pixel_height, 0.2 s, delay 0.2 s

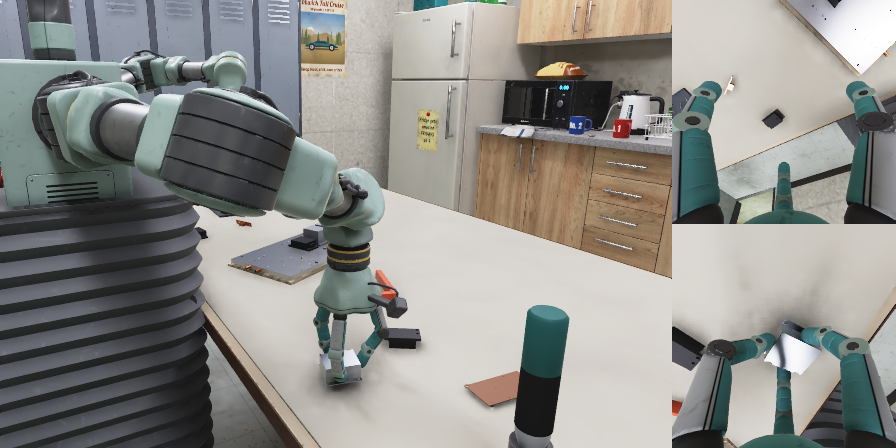R 19 392 655, 0 100 0, -97 0 -23, 38, tips 0 -20 145, 27 15 146, -26 15 146. L -264 212 1317, 0 100 0, 50 0 -87, 142, tips 0 82 147, 71 -41 147, -71 -41 147. Base. Camera 421, 0 27 96, 100 -1 0

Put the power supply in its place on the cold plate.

R341327066501470500485t500515492i476489489m524489489 L234164209 B500500500
